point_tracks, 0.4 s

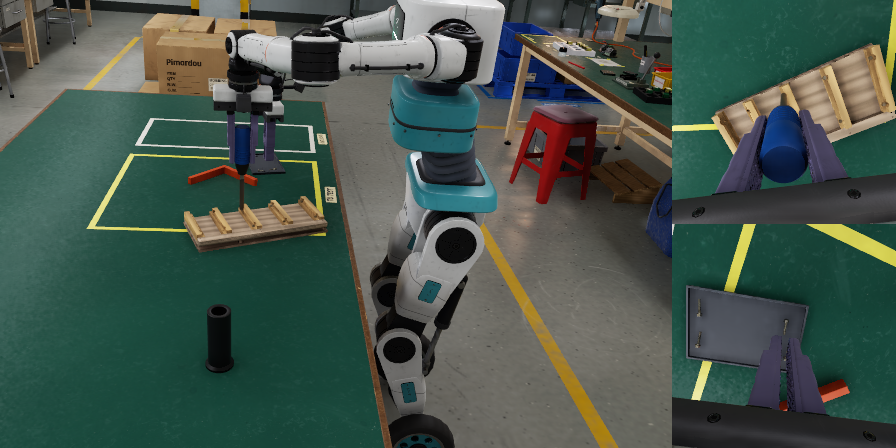R -192 -196 1818, -8 89 45, 31 45 -84, 7. L -218 -155 1484, -8 88 46, 98 -1 19, 35. Base. Camera 724, 7 -89 -46
0: (268.9, 113.6, 1.764)
1: (266.7, 152.6, 1.829)
2: (268.8, 156.1, 1.807)
10: (241.8, 106.3, 1.429)
11: (253.2, 156.3, 1.490)
12: (229.3, 156.2, 1.479)
base: (0.000, 0.000, 0.000)

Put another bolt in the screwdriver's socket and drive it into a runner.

0: (268.8, 113.8, 1.764)
1: (266.5, 152.7, 1.830)
2: (268.7, 156.3, 1.806)
10: (241.9, 107.6, 1.430)
11: (245.9, 157.4, 1.487)
12: (237.1, 157.4, 1.484)
